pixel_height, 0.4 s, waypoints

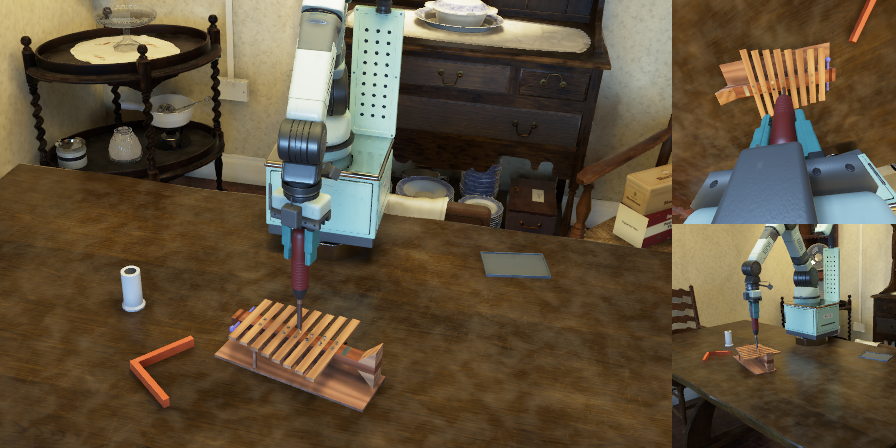R -34 833 1283, 0 100 0, -90 0 44, 32. Camera 1072, 2 51 86, 100 -4 0

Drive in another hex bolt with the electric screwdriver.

R300253237500500500468
